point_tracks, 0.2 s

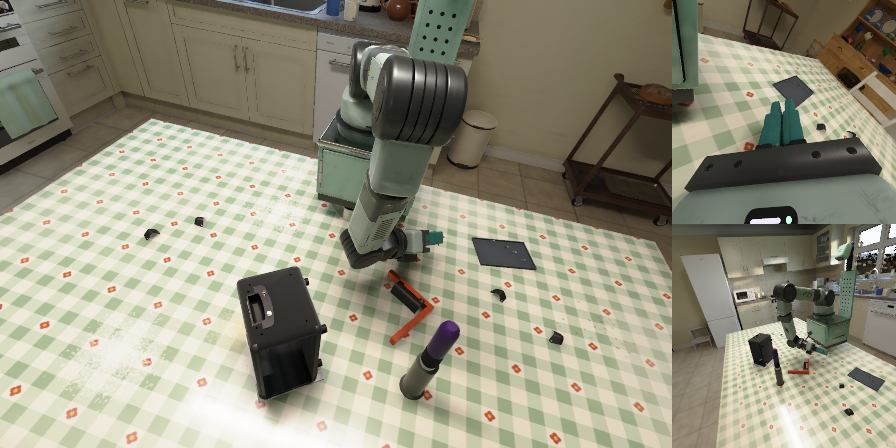R 237 32 797, 84 -6 54, 54 0 -84, 6. Camera 651, 9 -71 -70
0: (397.4, 240.9, 0.732)
1: (430.0, 236.4, 0.808)
2: (438.7, 236.8, 0.786)

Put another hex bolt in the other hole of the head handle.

0: (382.6, 238.6, 0.734)
1: (421.6, 238.9, 0.798)
2: (427.3, 241.2, 0.780)
